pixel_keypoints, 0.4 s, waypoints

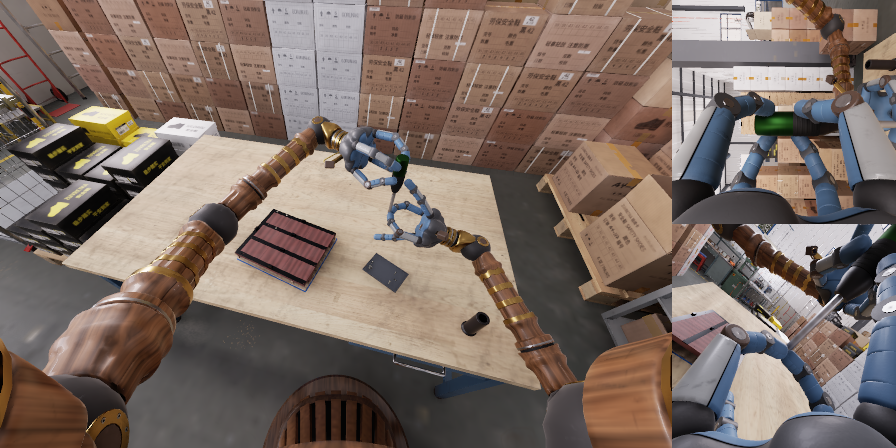R 163 -34 760, -92 -38 7, 34 -72 60, 0, tips 0 -7 162, 134 0 167, 0 8 162, -135 0 167. L 162 -143 633, 75 51 -42, -48 86 20, 41, tips 0 32 177, 31 1 177, -1 -28 177, -29 -1 177. Base. Head 0 50. Camera 835, 0 -64 -77

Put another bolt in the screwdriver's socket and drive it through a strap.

R587504502550485502551479502t500500499i500500500m500499499r500500500 L524390499556428497565405502t497480489i468481480m519532479r532519480 B500500500 E499501
